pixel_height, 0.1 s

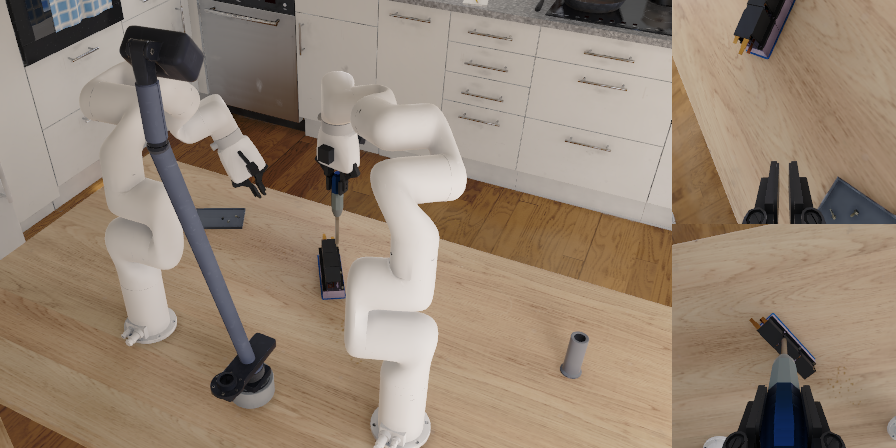R 1 965 1472, -1 100 0, 80 0 -60, 29. L -219 1099 1643, 43 89 -17, -81 31 -50, 8. Camera 1240, 0 60 80, 100 0 0

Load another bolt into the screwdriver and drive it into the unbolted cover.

R338188254500509500471 L246191117519514516501
